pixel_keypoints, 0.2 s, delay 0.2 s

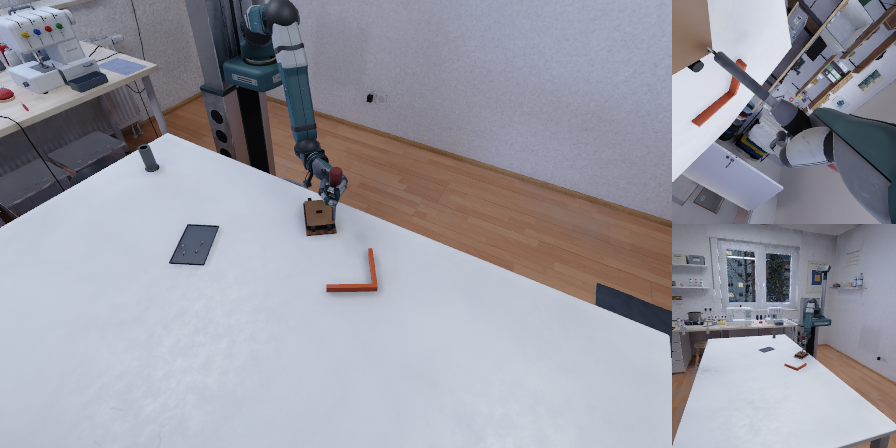R -26 -60 926, -24 69 -68, 97 12 -22, 0, tips 35 65 102, 20 40 65, 5 40 64. Base. Camera 780, 2 -70 -71

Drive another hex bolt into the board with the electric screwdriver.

R499424502484465501492466501t500501500i502508492m501508495 B500500500
